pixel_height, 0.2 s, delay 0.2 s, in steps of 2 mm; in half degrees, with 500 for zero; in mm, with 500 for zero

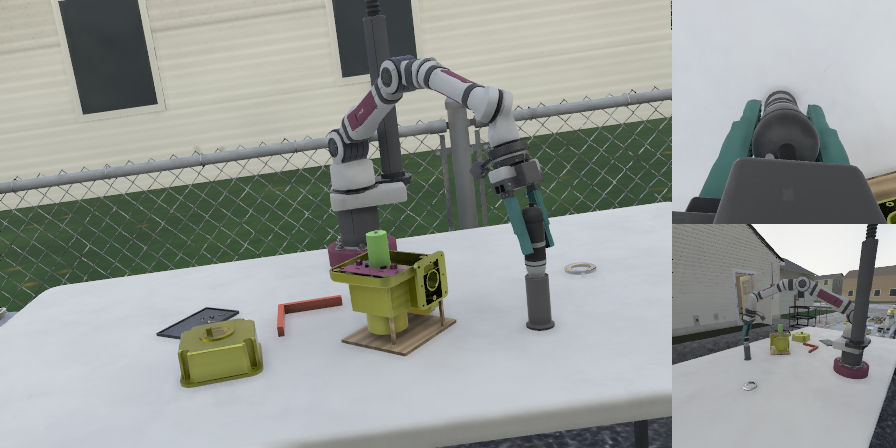R 291 349 1150, 15 95 -28, -88 0 -48, 35. Camera 1258, -3 23 97, 99 14 0

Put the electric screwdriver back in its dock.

R536244453499500500520
